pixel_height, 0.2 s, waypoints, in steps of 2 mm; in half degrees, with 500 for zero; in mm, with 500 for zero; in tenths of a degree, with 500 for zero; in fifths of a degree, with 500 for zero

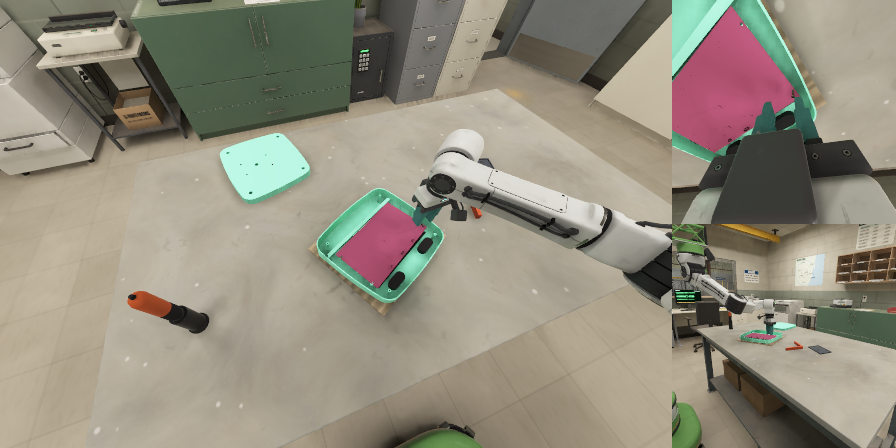R 246 525 373, 0 100 1, 93 0 36, 30. Base. Head -20 56. Camera 1363, 0 83 56, 100 0 0

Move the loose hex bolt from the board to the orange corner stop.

R429219417500509500500 B500500500
